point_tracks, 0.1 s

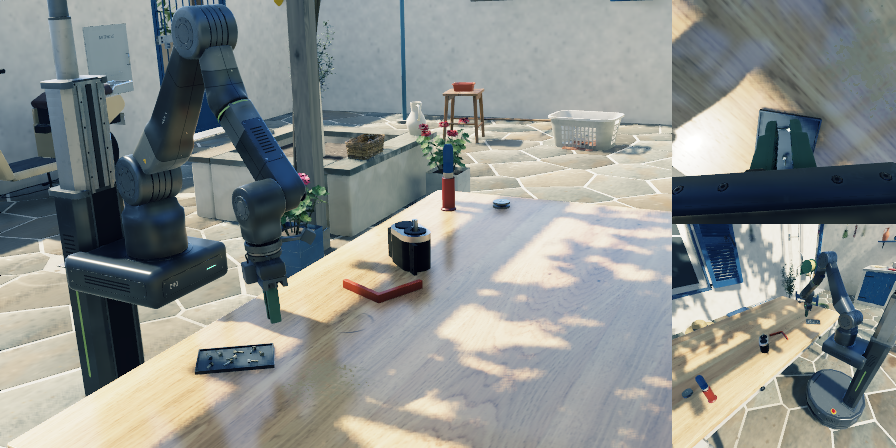R -119 173 1509, 11 94 31, 33 26 -91, 12. Base. Camera 1441, -5 -96 -29
0: (264.0, 254.8, 1.471)
1: (270.6, 310.1, 1.524)
2: (275.0, 316.3, 1.494)
base: (0.000, 0.000, 0.000)

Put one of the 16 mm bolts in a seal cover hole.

0: (244.3, 265.8, 1.448)
1: (252.9, 321.5, 1.500)
2: (254.8, 328.5, 1.469)
